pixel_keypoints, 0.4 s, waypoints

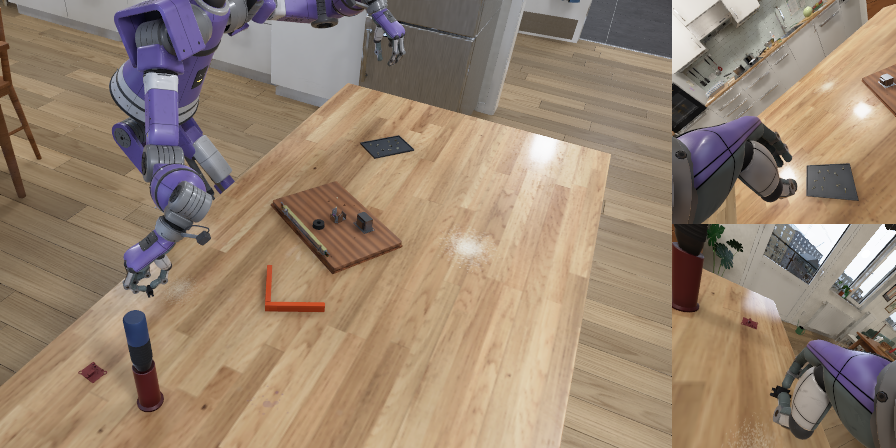R -406 142 1259, -12 81 58, -85 22 -49, 2, tips 17 34 106, 19 57 108, 7 45 63, -10 43 56. L 151 -497 1758, -8 78 62, -82 -40 41, 24, tips 15 -27 124, 24 -66 126, 6 -67 125, -10 -40 66. Base. Camera 1717, 8 -78 -62

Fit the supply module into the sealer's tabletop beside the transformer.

R332496506337561505331565506t500503498i501495498m500499501r500500500 L554193500541249501556257499t500500500r500500500
